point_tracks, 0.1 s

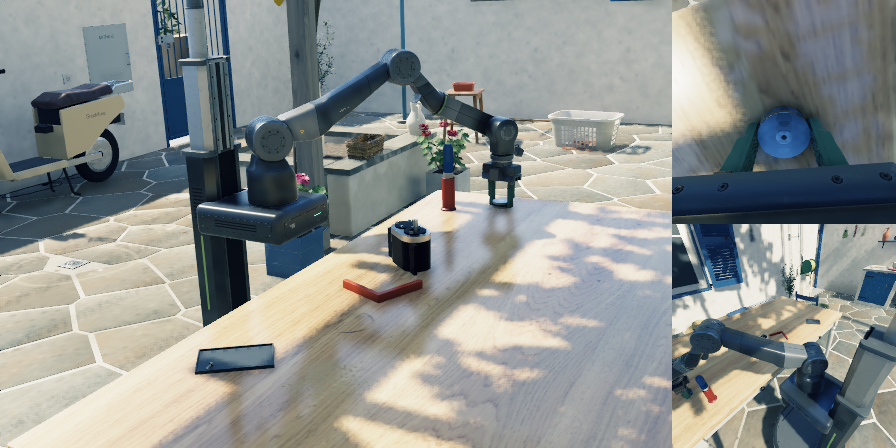R 508 -67 2427, 5 96 29, 74 16 -65, 51. Base. Camera 1441, -5 -96 -29
0: (500.8, 163.1, 2.392)
1: (490.1, 199.6, 2.450)
2: (510.4, 203.0, 2.404)
base: (0.000, 0.000, 0.000)

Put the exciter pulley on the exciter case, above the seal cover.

0: (500.1, 156.8, 2.382)
1: (490.8, 193.8, 2.436)
2: (508.3, 196.6, 2.397)
